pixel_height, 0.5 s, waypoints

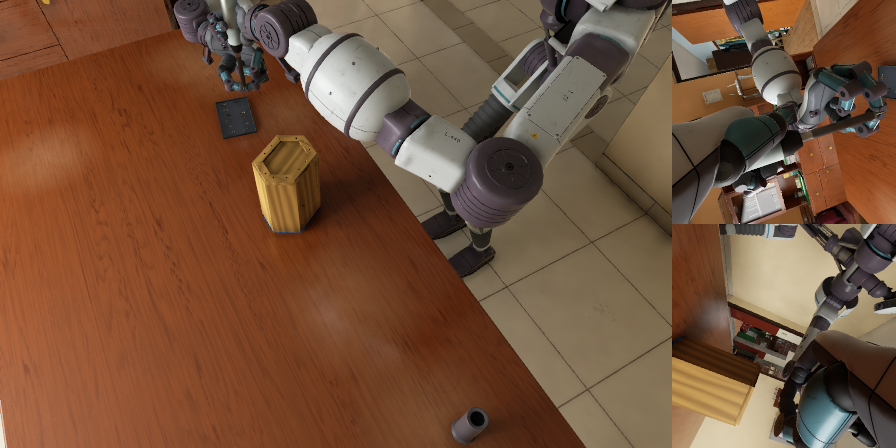R -208 767 877, 9 15 -99, 99 -11 7, 0, tips 25 51 133, 28 65 135, 9 56 79. L -272 628 877, -92 39 4, -5 -2 -100, 0, tips 83 -118 97, 31 -51 97, 8 -43 82. Base. Camera 1008, 0 83 55, 100 -1 0

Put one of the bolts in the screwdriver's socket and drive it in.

R243088244500500500500t500505497i501497498m500500500 L202036380500500499500t500500501i500500494m499496494 B500500500
